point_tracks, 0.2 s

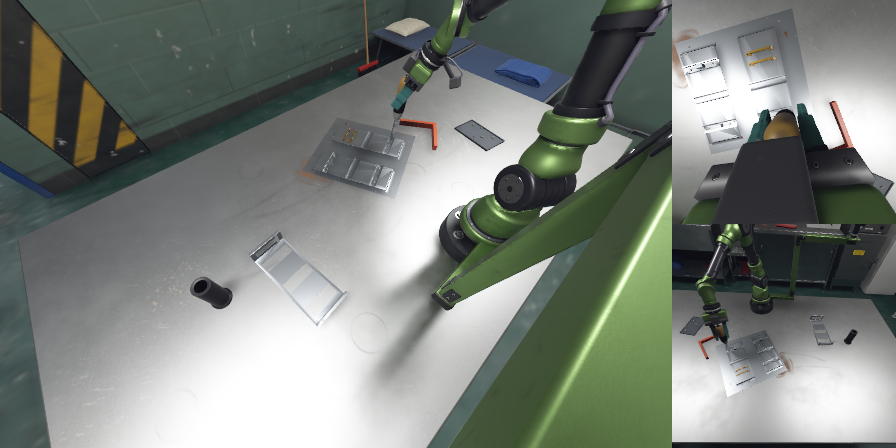R 192 -375 678, -36 32 88, 43 -78 46, 37. Camera 531, 0 -52 -85
0: (426.9, 61.3, 0.573)
1: (395.4, 104.1, 0.665)
2: (401.0, 94.1, 0.691)

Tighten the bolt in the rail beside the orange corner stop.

0: (426.5, 63.4, 0.576)
1: (395.7, 104.7, 0.670)
2: (400.3, 96.4, 0.692)
